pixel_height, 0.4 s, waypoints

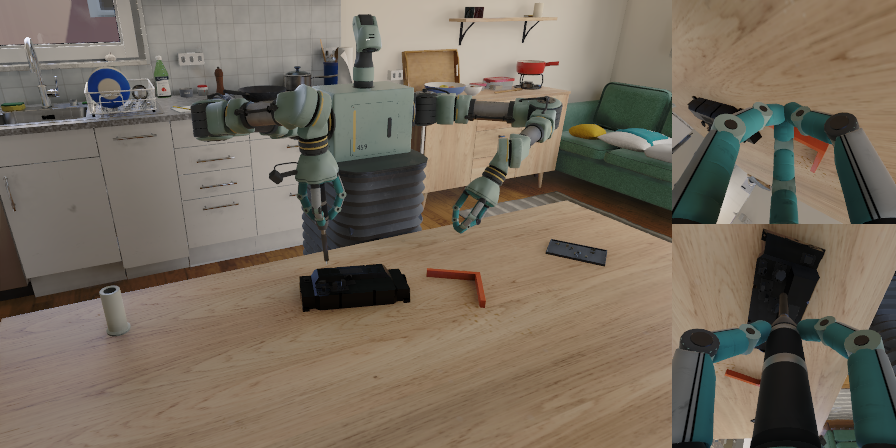R -32 413 962, 9 99 5, 10 -6 99, 23, tips 0 -20 145, 18 10 146, -15 8 145. L 337 548 1193, -53 82 -23, 74 58 34, 0, tips 0 7 147, 4 -3 146, -5 -3 146. Base. Camera 625, 0 41 91, 100 1 0

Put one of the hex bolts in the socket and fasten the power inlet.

R312217213498500505485t501520489i472484481m523486484 L459226078500500500514t500482490i481512486m520512485 B500500500
